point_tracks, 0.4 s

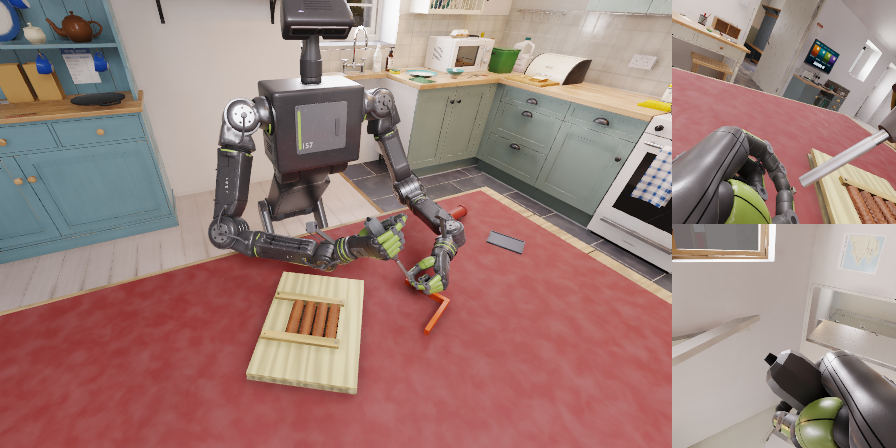R 143 -16 706, 75 -65 -5, 26 37 -89, 0, tips 15 51 122, 16 61 124, 6 43 78, -10 38 74, -22 36 71. L 189 157 810, -88 47 -3, -26 -45 85, 0, tips 19 -42 106, 20 -52 108, 6 -44 67, -10 -42 59, -21 -40 54. Base. Camera 681, 3 -81 -58
0: (358.0, 250.7, 0.712)
1: (396.5, 214.5, 0.715)
2: (400.4, 217.7, 0.697)
3: (0.015, 0.051, 0.122)
4: (0.016, 0.061, 0.124)
5: (0.006, 0.043, 0.078)
6: (-0.010, 0.038, 0.074)
7: (-0.022, 0.036, 0.071)
10: (448.8, 262.1, 0.813)
11: (406.4, 281.6, 0.818)
12: (410.0, 286.4, 0.801)
13: (0.019, -0.042, 0.106)
14: (0.020, -0.052, 0.108)
15: (0.006, -0.044, 0.067)
16: (-0.010, -0.042, 0.059)
17: (-0.021, -0.040, 0.054)
base: (0.000, 0.000, 0.000)

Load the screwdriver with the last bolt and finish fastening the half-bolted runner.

0: (358.0, 250.3, 0.712)
1: (396.6, 214.2, 0.715)
2: (400.6, 217.4, 0.696)
3: (0.017, 0.065, 0.116)
4: (0.018, 0.049, 0.120)
5: (0.006, 0.042, 0.073)
6: (-0.010, 0.040, 0.066)
7: (-0.021, 0.039, 0.060)
10: (448.8, 262.0, 0.813)
11: (406.4, 281.5, 0.819)
12: (410.0, 286.3, 0.801)
13: (0.020, -0.055, 0.097)
14: (0.021, -0.041, 0.101)
15: (0.006, -0.045, 0.065)
16: (-0.010, -0.043, 0.058)
17: (-0.021, -0.041, 0.053)
